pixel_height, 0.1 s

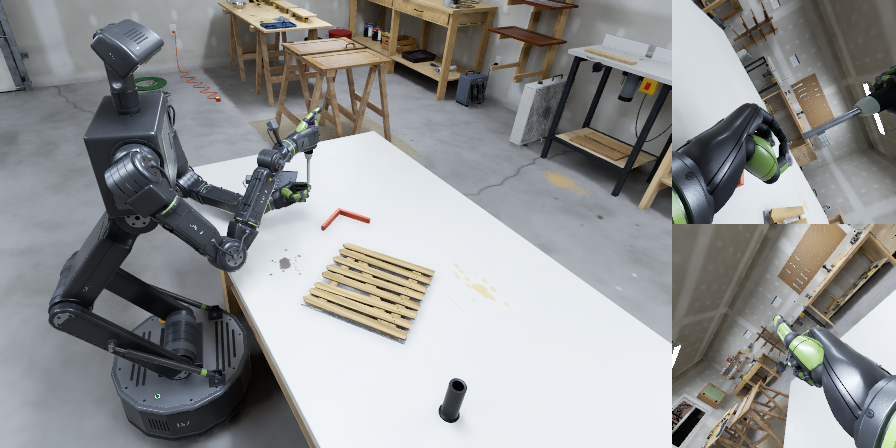R -72 570 1340, -5 -10 99, 99 -12 4, 0, tips 68 93 79, 22 41 73, 5 35 66, -11 33 63, -28 42 72. L -55 798 1280, 90 -24 -36, -37 -1 -93, 0, tips 18 -40 106, 19 -52 108, 6 -43 69, -10 -41 62, -21 -40 55. Base. Camera 942, 2 59 81, 100 -4 0

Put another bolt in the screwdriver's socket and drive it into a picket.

R306121364500506500501t496502500i500501495m500503495r500501497l500500498 L310190144t501499499i500502499m500500500r500500500l500500500 B500500500
